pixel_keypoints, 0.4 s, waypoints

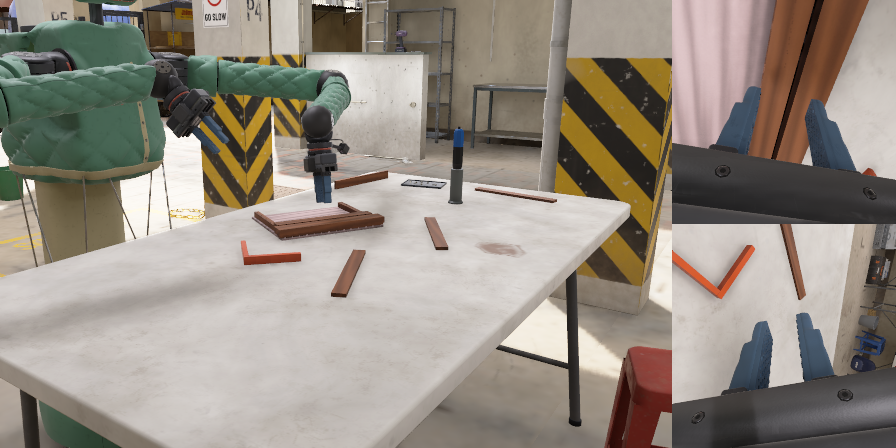R -268 -183 1413, 68 73 -9, 66 -66 -35, 23. L -34 -70 1699, 7 99 10, 43 6 -90, 40. Base. Camera 470, 0 -96 -27

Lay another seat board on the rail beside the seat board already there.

R347323498376389498387369498 L482395499490461499481460499 B503508503
